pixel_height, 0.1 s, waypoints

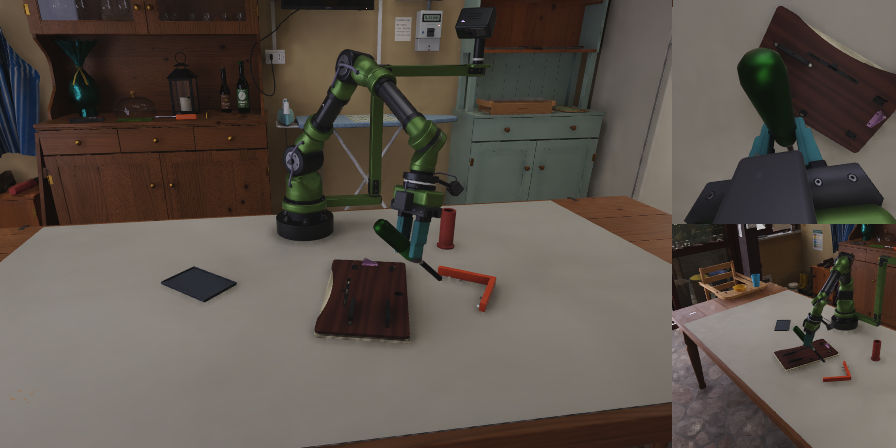R 145 375 826, -14 97 -21, -56 10 83, 32. Camera 507, 0 36 93, 100 0 0

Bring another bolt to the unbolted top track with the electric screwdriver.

R403241149494518518490
